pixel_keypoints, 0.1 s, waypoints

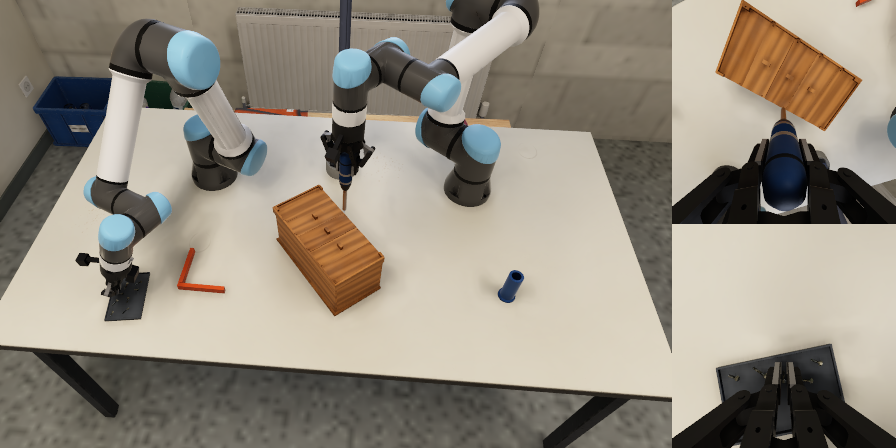R -599 171 1342, -34 56 76, 14 -77 63, 6. L 26 -146 1214, -2 62 78, -90 -36 26, 34. Camera 1197, 0 -63 -78

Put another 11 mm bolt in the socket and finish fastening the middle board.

R282561502278601500283585504 L511357505502409504518418506
